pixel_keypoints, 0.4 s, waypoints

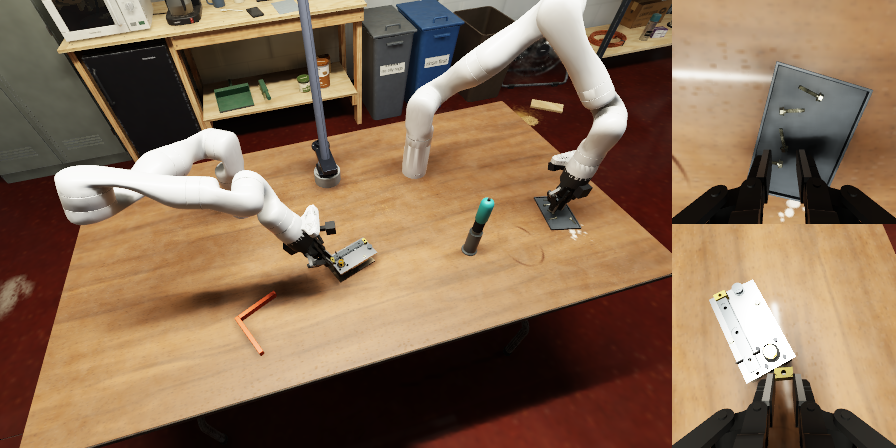R -31 92 976, 52 51 68, 9 76 -64, 16. L 725 -63 1150, 5 65 76, 96 -25 15, 23. Camera 923, -5 -65 -76

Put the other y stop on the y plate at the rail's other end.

R455524506485539504487547515 L737429500725467500714472500
